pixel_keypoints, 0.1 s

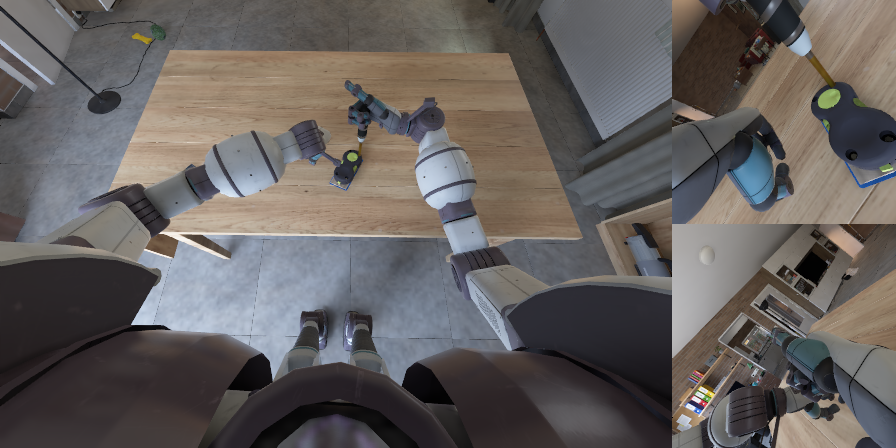R 23 -288 647, -85 49 -19, -52 -80 29, 0, tips 85 117 98, 32 46 78, 7 43 72. L -76 -256 846, -25 28 93, -31 88 -35, 0, tips 24 -44 133, 27 -73 135, 8 -54 93. Base. Camera 1502, 0 -36 -93

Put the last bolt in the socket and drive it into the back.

R541327506509355504505348504t498501500i500502497m500504497 L485367500478402498481393502i500500500m500500500
